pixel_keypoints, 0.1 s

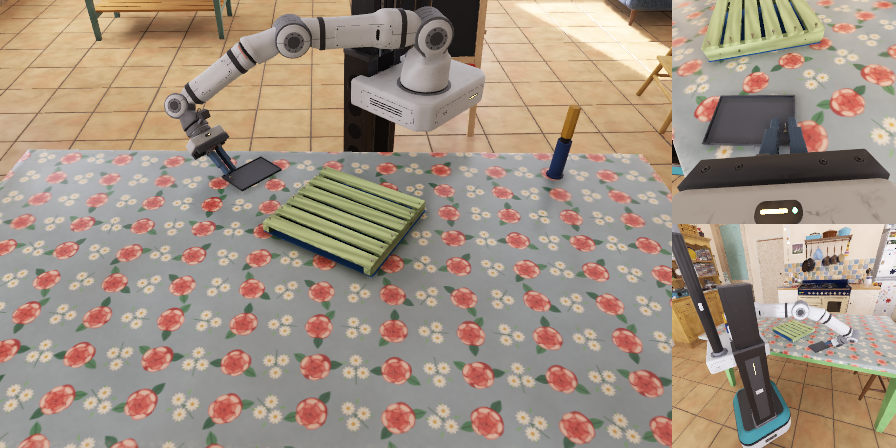R -306 -158 1565, 61 79 2, -62 50 -60, 12. Base. Camera 1672, 0 -77 -64

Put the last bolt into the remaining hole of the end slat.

R368367502397415500388421501 B500500500
